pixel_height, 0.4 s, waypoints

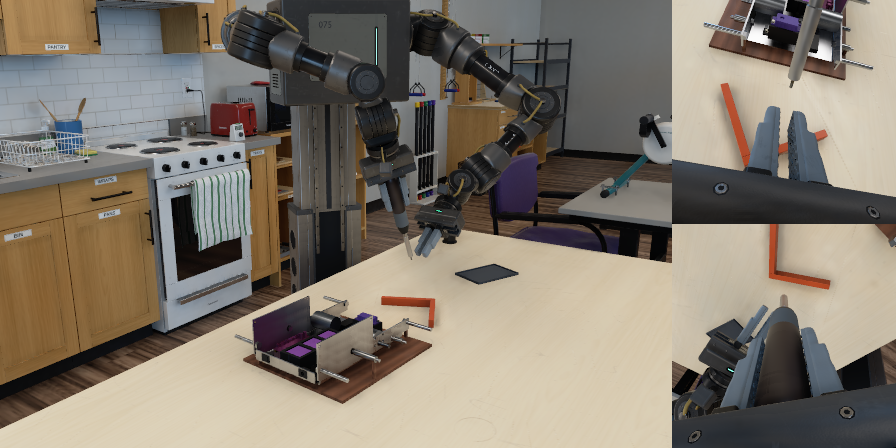R 130 321 1388, 25 92 30, -95 29 -13, 30. L 201 461 1471, -51 61 -61, -77 0 64, 9. Base. Camera 602, 0 26 97, 100 2 0

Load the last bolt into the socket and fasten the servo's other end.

R370203293477500518470 L452239160538501469501
